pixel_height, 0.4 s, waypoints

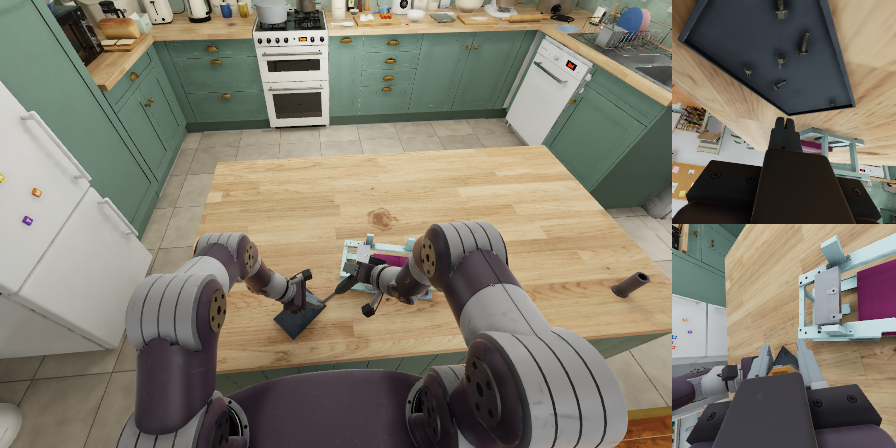R 51 721 438, -49 64 59, 82 56 8, 35. L -59 866 397, 65 76 5, -8 1 100, 2. Base. Camera 906, 0 76 65, 100 0 0

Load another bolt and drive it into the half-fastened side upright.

R353268187500500500490 L317303042500500499498 B500500500
